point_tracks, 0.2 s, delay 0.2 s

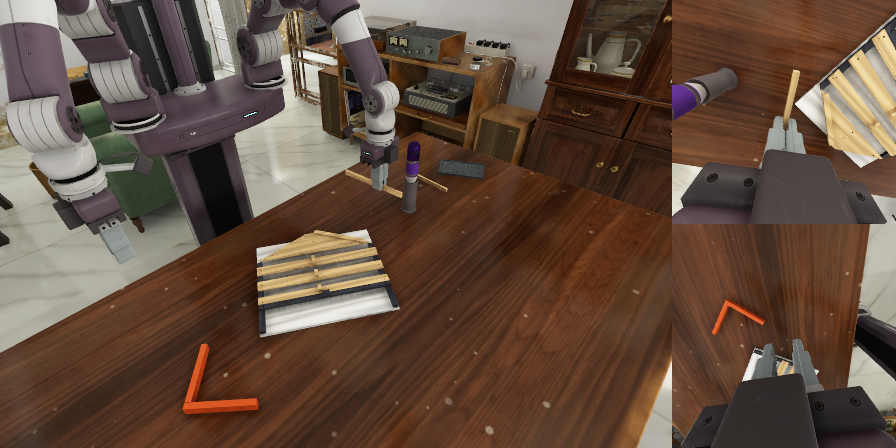R -367 43 609, 6 78 63, -71 -41 57, 25. L 113 -106 935, 6 78 62, -70 48 -54, 5. Base. Camera 1423, -5 -78 -63
0: (85.0, 189.4, 0.534)
1: (124.9, 254.3, 0.596)
2: (115.3, 242.6, 0.622)
10: (379.0, 140.4, 0.860)
11: (375.1, 184.7, 0.928)
12: (381.2, 180.8, 0.941)
base: (0.000, 0.000, 0.000)

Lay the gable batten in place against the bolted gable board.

0: (86.9, 189.1, 0.534)
1: (126.4, 254.0, 0.596)
2: (116.7, 242.2, 0.622)
10: (379.9, 140.7, 0.861)
11: (376.5, 184.6, 0.930)
12: (381.3, 181.4, 0.941)
base: (-0.001, 0.104, -0.162)
